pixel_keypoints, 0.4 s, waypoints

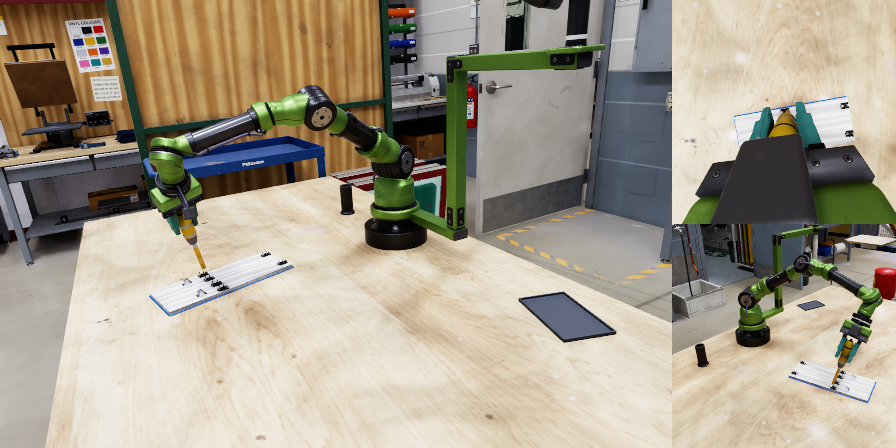R -349 -1 1055, -11 62 78, 74 -47 48, 33. Camera 473, -8 -94 -33

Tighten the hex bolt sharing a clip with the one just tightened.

R363426550360490537367487523
